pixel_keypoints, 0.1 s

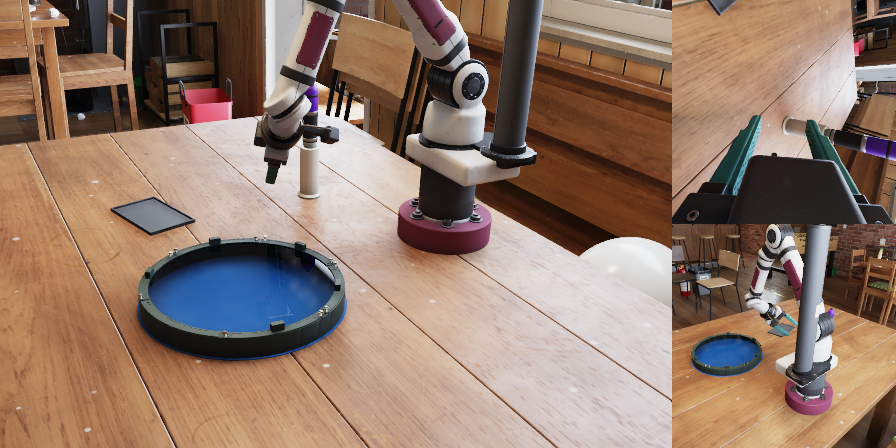R -113 -111 1369, -16 28 95, 14 -94 30, 52. Camera 585, 3 -91 -41

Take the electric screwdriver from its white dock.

R441355508433425505449376507
